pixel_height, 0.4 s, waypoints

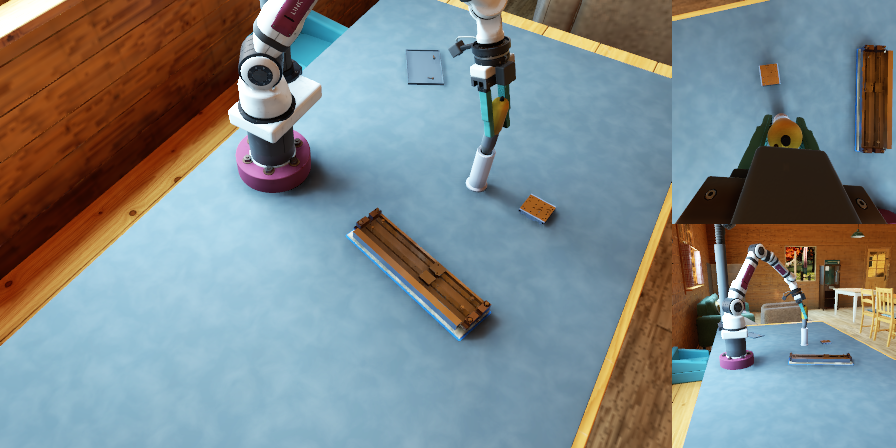R 323 763 828, 23 93 -30, -79 0 -61, 34. Camera 946, 0 80 61, 100 0 0

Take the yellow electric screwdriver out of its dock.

R505096257500500500490
